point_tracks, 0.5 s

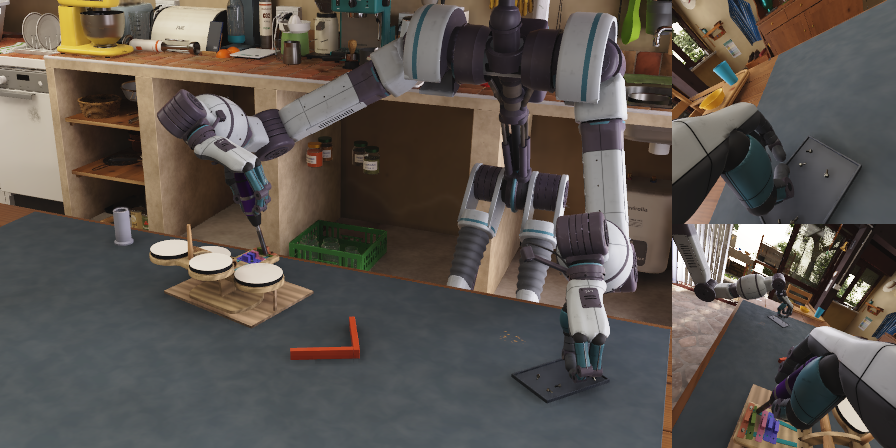R -184 -42 1727, 25 91 34, 73 5 -68, 24, tips 21 35 153, 33 78 154, 9 82 153. L 424 268 1393, -4 94 34, -4 -34 94, 0, tips 24 -45 133, 27 -72 135, 8 -54 93. Base. Camera 1547, 0 -93 -37
0: (235.4, 152.9, 1.686)
1: (244.7, 203.7, 1.742)
2: (257.8, 204.4, 1.711)
3: (0.021, 0.035, 0.153)
4: (0.033, 0.078, 0.154)
5: (0.009, 0.082, 0.153)
10: (583.2, 313.1, 1.353)
11: (571.6, 371.0, 1.403)
12: (575.3, 376.9, 1.384)
13: (0.024, -0.045, 0.133)
14: (0.027, -0.072, 0.135)
15: (0.008, -0.054, 0.093)
base: (0.000, 0.000, 0.000)

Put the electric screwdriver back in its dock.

0: (235.5, 152.8, 1.686)
1: (246.9, 203.7, 1.737)
2: (255.7, 204.2, 1.716)
3: (0.023, 0.060, 0.145)
4: (0.032, 0.068, 0.151)
5: (0.008, 0.068, 0.148)
10: (583.4, 313.0, 1.353)
11: (571.7, 371.0, 1.403)
12: (575.4, 376.9, 1.384)
14: (0.027, -0.071, 0.135)
15: (0.009, -0.055, 0.093)
